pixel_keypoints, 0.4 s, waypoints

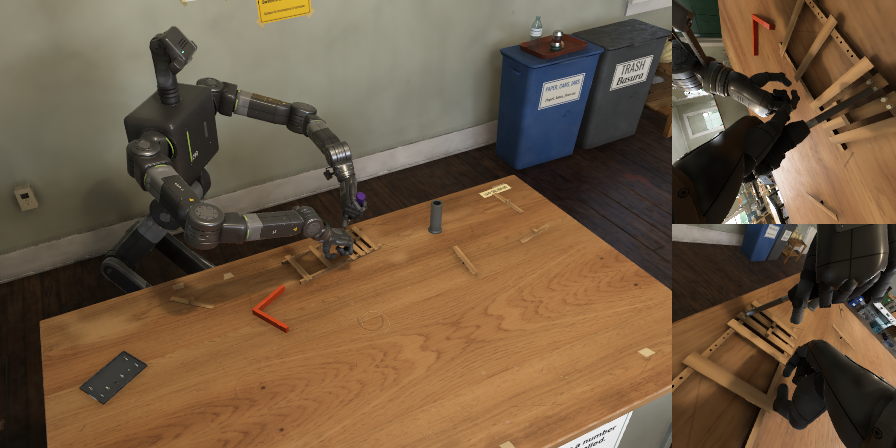R 7 105 1877, 4 80 60, 83 -36 42, 3, tips 17 34 106, 18 61 108, 6 43 74, -10 40 66, -21 39 60. L 101 -22 1880, 77 61 18, 46 -73 50, 0, tips 64 -97 79, 21 -31 77, 5 -28 65, -11 -27 62, -29 -45 74. Base. Camera 2001, -5 -80 -59

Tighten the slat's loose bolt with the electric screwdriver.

R500503501499549502503547499t500500500i499500500m500500500r500500500l500500499 L491441517524468504521474503t500501501i500499498m500499497r500499499l500500500 B500500500
